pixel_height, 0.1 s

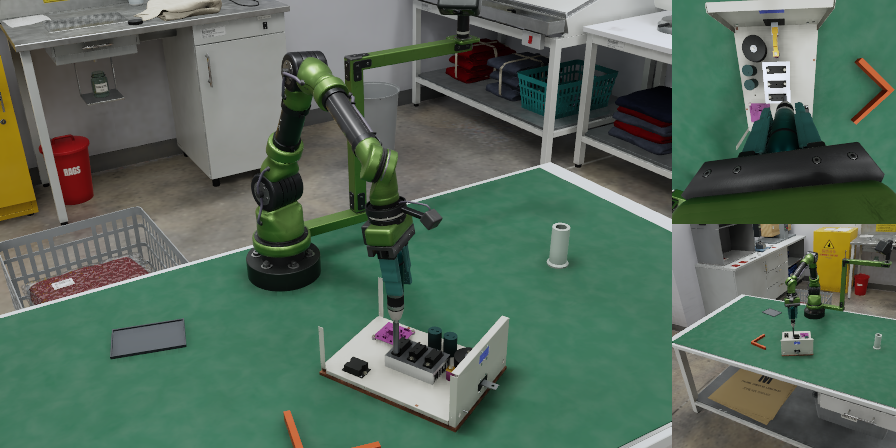R 80 705 1133, 14 99 -8, -45 -1 -90, 31. Camera 905, -2 46 89, 100 4 0

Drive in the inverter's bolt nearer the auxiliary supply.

R398284195499500500469
